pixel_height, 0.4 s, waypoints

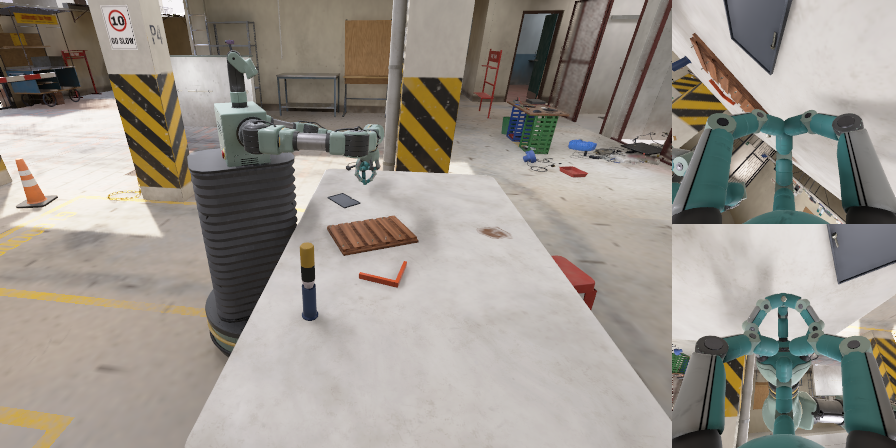R 146 549 1622, -5 82 57, -89 -29 35, 14, tips 0 -15 133, 13 7 133, -13 8 133. L 146 630 1624, 5 67 -74, -3 75 67, 0, tips 0 8 132, 7 -3 131, -7 -4 131. Base. Camera 702, 0 47 88, 100 0 0

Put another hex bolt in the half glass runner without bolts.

R365178099500500500501t500501500i500500500m500500500 L365182073499499501500t500498499i496501498m503501498 B500500500
